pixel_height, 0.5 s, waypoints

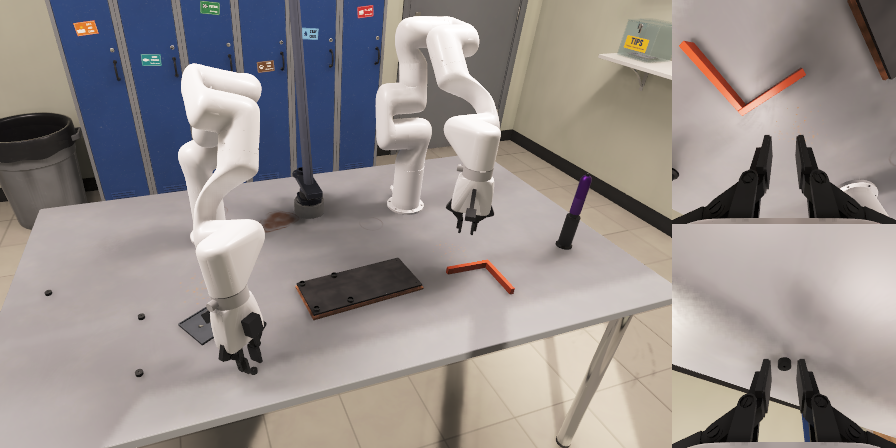R -170 775 689, 17 98 -12, 57 0 82, 28. L 377 686 1095, 0 100 0, -96 0 28, 26. Camera 816, 1 54 84, 100 -2 0

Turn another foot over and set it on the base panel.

R249360027 L466223130
